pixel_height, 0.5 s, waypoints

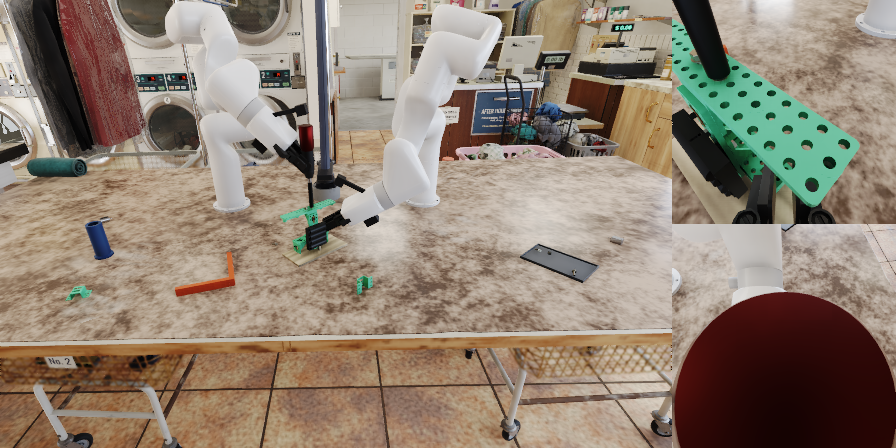R -92 277 911, 70 71 -11, -15 0 -99, 29. L -26 462 936, -86 49 10, 11 1 99, 12. Camera 525, -1 45 89, 100 3 0

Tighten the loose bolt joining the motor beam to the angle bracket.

R297155262500500500471 L331222059501500499501
